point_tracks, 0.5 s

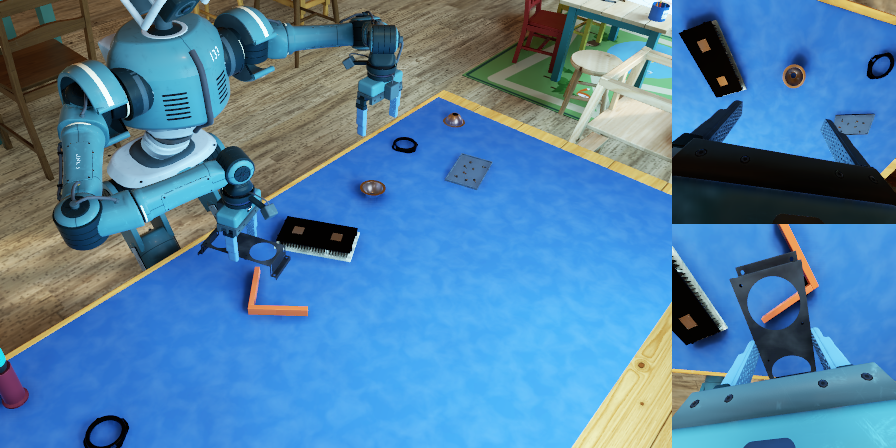R -204 44 1371, -2 76 65, -38 59 -71, 71. L 102 -251 1524, -1 76 65, 68 -47 57, 110. Base. Camera 1056, 2 -76 -65
0: (237.7, 199.8, 1.293)
1: (251.8, 230.5, 1.403)
2: (231.4, 256.1, 1.338)
10: (379.9, 74.7, 1.446)
11: (393.6, 110.0, 1.561)
12: (359.4, 130.1, 1.487)
base: (0.000, 0.000, 0.000)

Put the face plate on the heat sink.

0: (281.8, 175.2, 1.357)
1: (290.0, 207.1, 1.464)
2: (277.1, 228.7, 1.405)
10: (380.0, 74.8, 1.446)
11: (393.6, 110.2, 1.561)
12: (359.4, 130.3, 1.487)
